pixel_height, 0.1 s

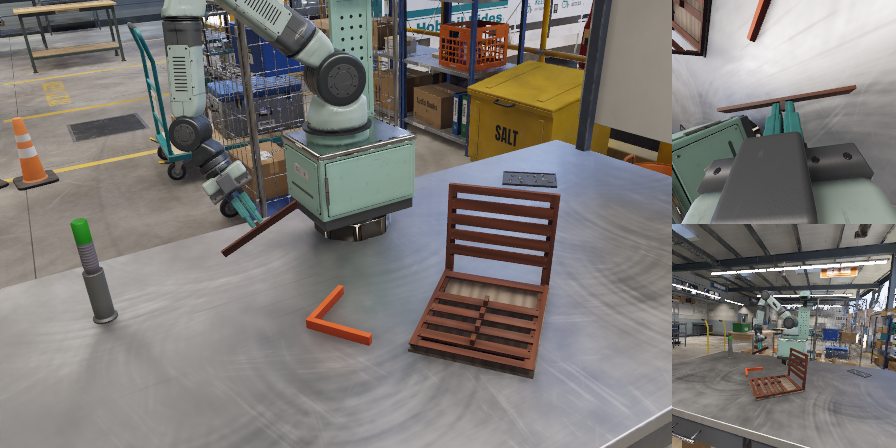R -205 527 1107, 51 84 -19, -84 45 -31, 7. Camera 656, -3 44 90, 100 6 0

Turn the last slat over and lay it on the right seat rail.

R270214147519503499498
